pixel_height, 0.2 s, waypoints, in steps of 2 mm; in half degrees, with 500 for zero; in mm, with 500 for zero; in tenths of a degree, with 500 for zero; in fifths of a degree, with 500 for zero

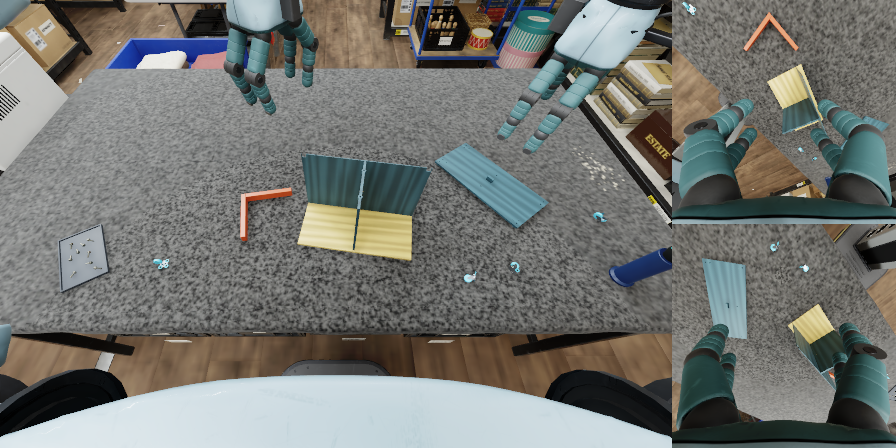R 289 241 329, -1 100 0, -73 -1 -69, 112, tips 19 -66 131, 19 66 131, -19 66 131, -19 -66 131. L -82 225 375, 0 100 0, 59 0 81, 67, tips 19 43 132, 19 -40 132, -19 -40 132, -19 40 132. Base. Head 0 58. Camera 1340, 0 85 53, 100 0 0

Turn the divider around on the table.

R543114550500497499500t500500500i500500500 L291089556500451500507t500500500i500495500m500495500r500503499
